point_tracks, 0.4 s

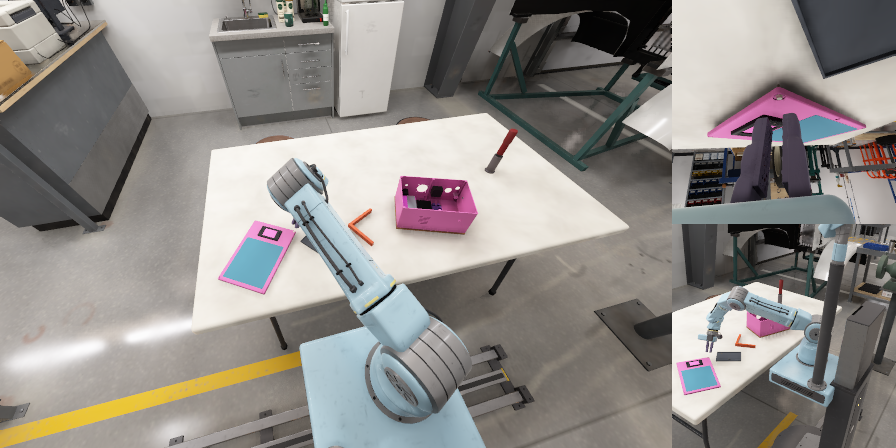R -151 1 960, -39 77 51, 62 63 -47, 11. Base. Camera 1567, 0 -63 -78
0: (306.0, 197.8, 0.898)
1: (293.6, 220.7, 0.967)
2: (298.0, 225.8, 0.952)
base: (0.000, 0.000, 0.000)

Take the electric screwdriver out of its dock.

0: (305.9, 196.3, 0.893)
1: (293.5, 219.4, 0.962)
2: (297.9, 224.5, 0.947)
